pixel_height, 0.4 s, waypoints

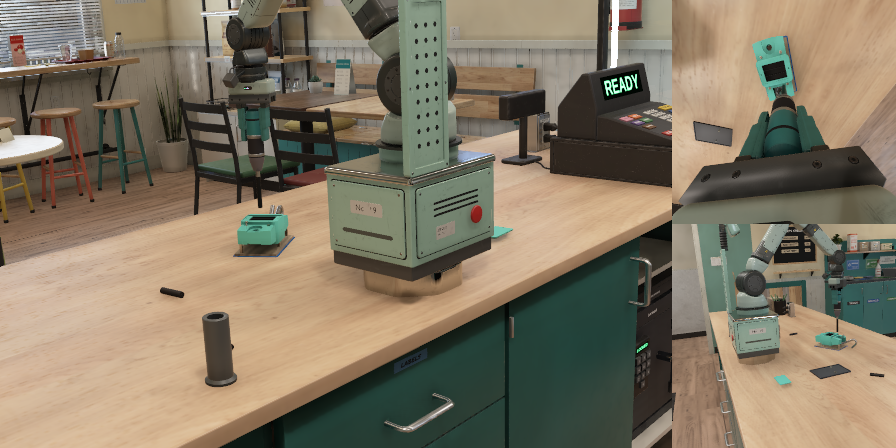R -197 302 1949, 0 100 0, -97 0 24, 36. Camera 552, -1 26 97, 100 5 0

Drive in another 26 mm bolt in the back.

R270134249500500500464
